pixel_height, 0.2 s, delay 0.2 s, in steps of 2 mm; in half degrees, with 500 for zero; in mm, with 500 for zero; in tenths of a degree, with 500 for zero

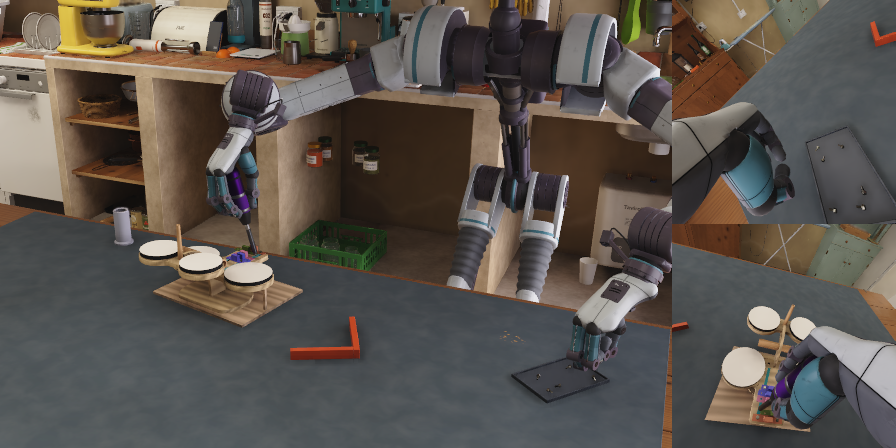R -204 596 1622, 25 97 0, -76 20 -62, 24, tips 22 36 153, 33 80 154, 9 82 153. L 443 717 1159, 0 100 0, 78 0 63, 0, tips 24 -44 134, 27 -72 136, 9 -54 93. Base. Camera 1547, 0 37 93, 100 0 0

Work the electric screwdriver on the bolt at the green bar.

R242205475500500500485t502526491i498489496m499486494 L593366415t500500500i500500500m500500500 B500500500
